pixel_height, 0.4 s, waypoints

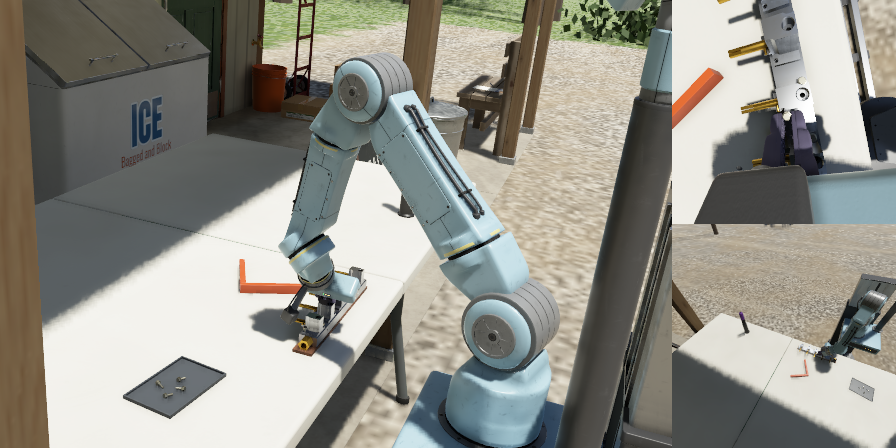R 36 676 1339, 22 80 55, 92 0 -38, 8. Base. Camera 720, 3 36 93, 100 -9 0

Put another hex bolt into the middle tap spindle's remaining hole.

R324300039490500500492 B500500500
